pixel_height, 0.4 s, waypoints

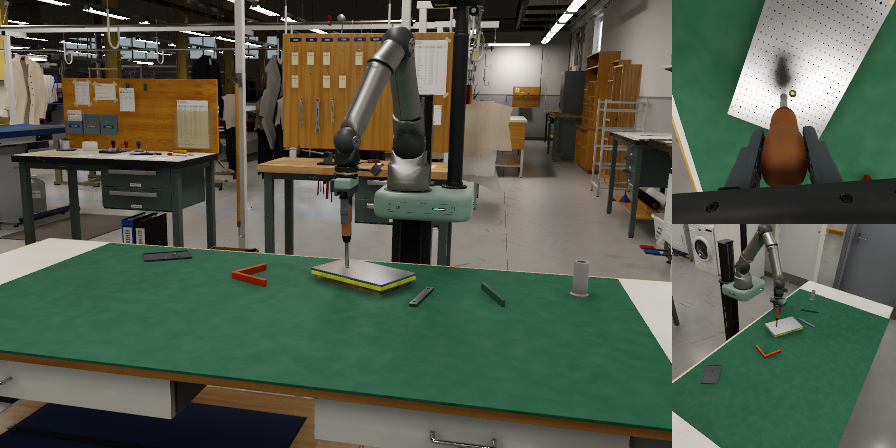R 34 358 1881, 0 100 0, -24 0 -97, 34. Base. Camera 532, 0 20 98, 100 -1 0

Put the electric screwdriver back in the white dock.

R345217174500494499466 B500501500
